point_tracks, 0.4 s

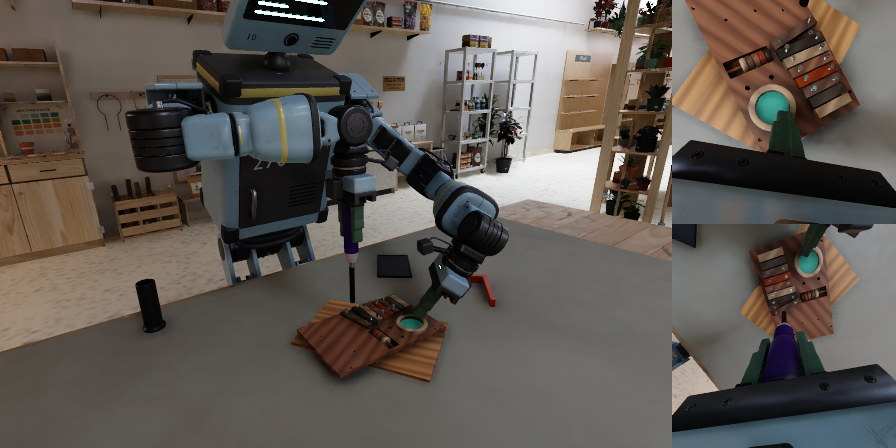R 30 18 747, 4 95 31, 49 26 -84, 34. L 176 184 791, -50 80 33, 12 -32 94, 0. Base. Camera 472, -3 -95 -31
0: (348.4, 172.0, 0.710)
1: (343.3, 228.3, 0.770)
2: (357.4, 235.8, 0.725)
10: (453.6, 267.1, 0.751)
11: (418.4, 307.9, 0.801)
12: (419.3, 313.0, 0.782)
base: (0.000, 0.000, 0.000)

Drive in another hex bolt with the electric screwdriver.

0: (348.8, 171.9, 0.709)
1: (345.3, 229.2, 0.763)
2: (355.8, 234.8, 0.730)
10: (453.1, 270.4, 0.754)
11: (418.4, 310.9, 0.804)
12: (419.3, 316.1, 0.785)
